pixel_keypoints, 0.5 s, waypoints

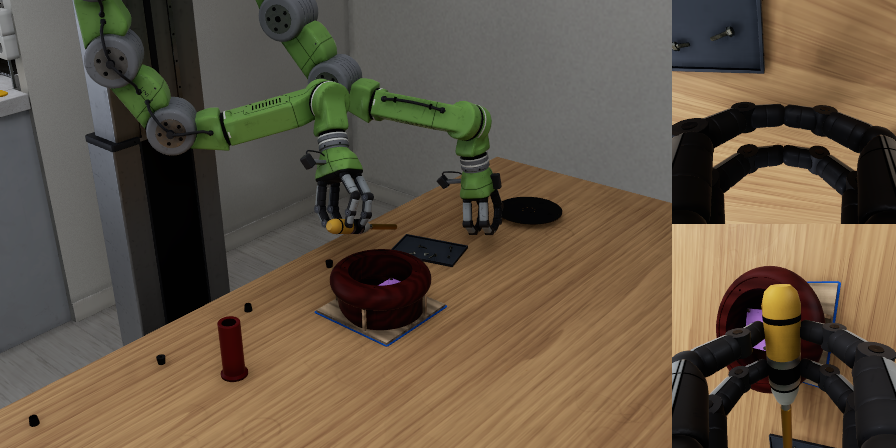R 22 0 1671, 16 97 -16, -71 23 67, 22, tips 18 -20 145, 18 18 145, -18 19 145, -18 -19 145. L 327 19 1881, 21 91 34, 46 -40 79, 0, tips 18 5 130, 18 -6 130, -18 -6 130, -18 6 130. Base. Camera 883, -4 -90 -43

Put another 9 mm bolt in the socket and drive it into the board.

R493433526500521555494517552t500527486i499461476m499460475r499540476 L640435500t500492495i500512492m500514491r500486491 B500500500
